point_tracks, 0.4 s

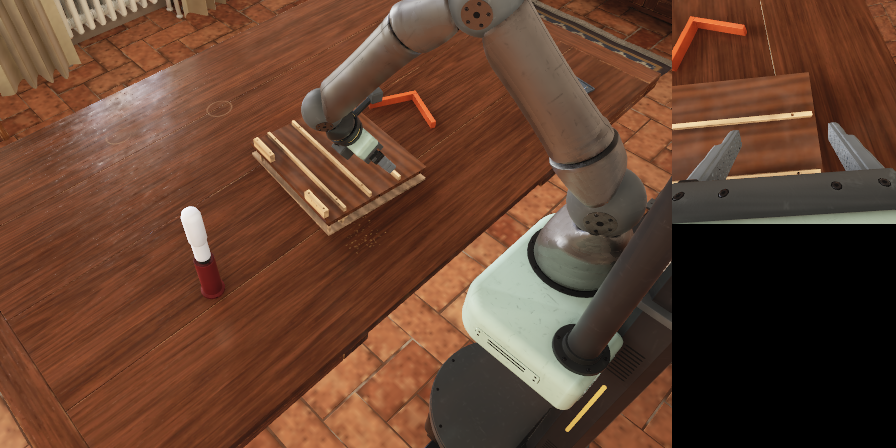R 81 -152 1221, 47 25 85, 59 63 -51, 95. Base. Camera 963, 0 -63 -77
0: (347.5, 130.5, 1.120)
1: (356.6, 137.2, 1.251)
2: (390.2, 167.5, 1.192)
base: (0.000, 0.000, 0.000)

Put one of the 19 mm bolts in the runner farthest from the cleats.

0: (388.6, 106.0, 1.154)
1: (390.0, 118.4, 1.286)
2: (424.2, 147.0, 1.228)
